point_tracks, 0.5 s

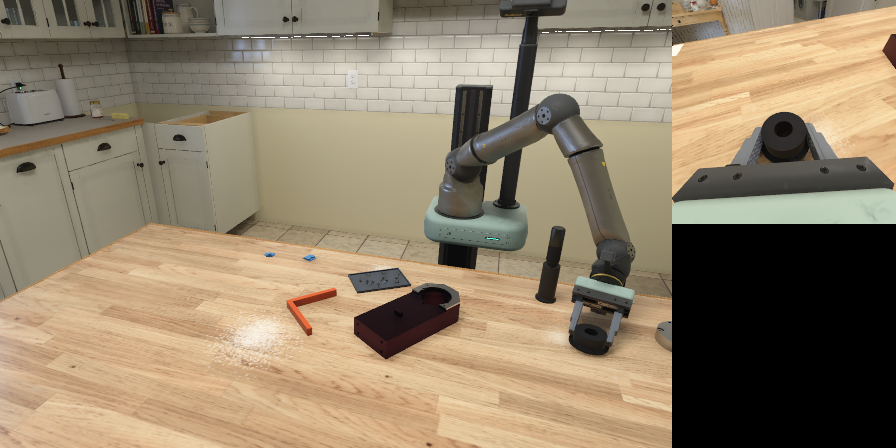R 536 230 936, -51 74 -44, -80 -22 56, 59. Base. Camera 608, -2 -92 -38
0: (603.8, 286.9, 0.989)
1: (611.4, 339.4, 0.914)
2: (569.4, 326.0, 0.958)
base: (0.000, 0.000, 0.000)

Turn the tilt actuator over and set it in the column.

0: (604.0, 269.0, 0.953)
1: (603.3, 325.9, 0.904)
2: (567.2, 313.4, 0.947)
